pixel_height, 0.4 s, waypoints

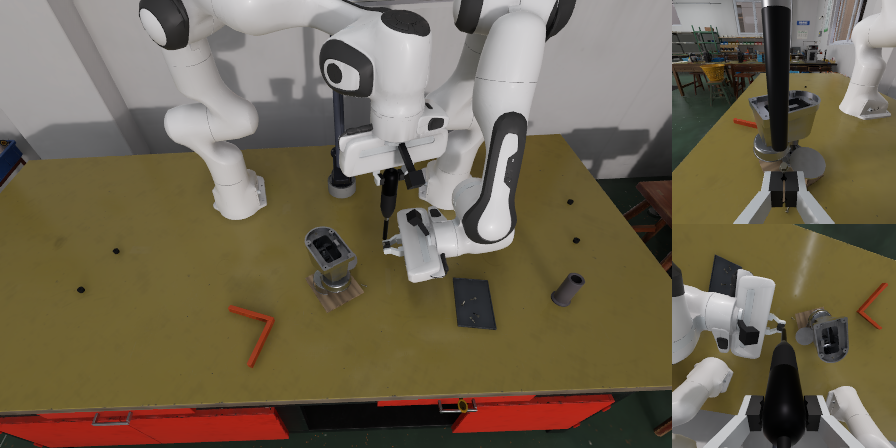R 87 469 547, 0 100 0, -96 -1 -28, 33. L 97 696 550, -99 15 -2, -2 0 100, 2. Camera 884, -3 74 67, 100 4 0

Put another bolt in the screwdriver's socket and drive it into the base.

R390176413500499500490 L387246188500500500499
